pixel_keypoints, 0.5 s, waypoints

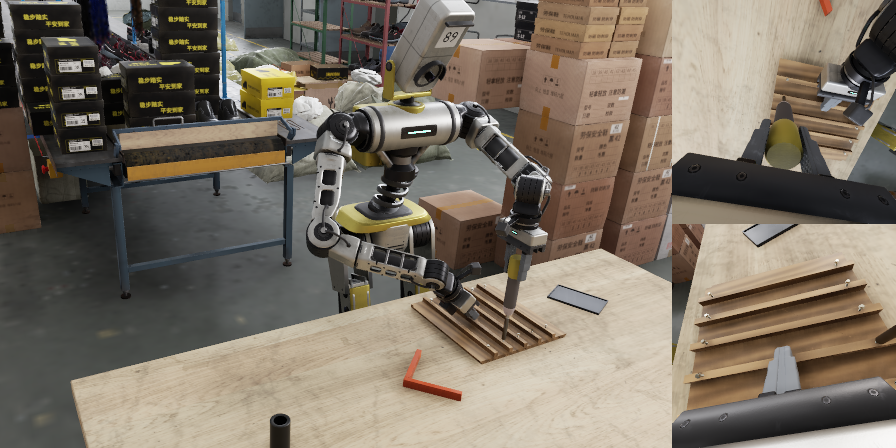R 362 238 1673, 58 55 60, 49 36 -80, 0. L 427 114 1508, -5 92 40, -45 -37 81, 36. Base. Camera 897, 5 -92 -39

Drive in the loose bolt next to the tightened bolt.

R614602501632631503639638499 L685505501674571492680576511 B500500500
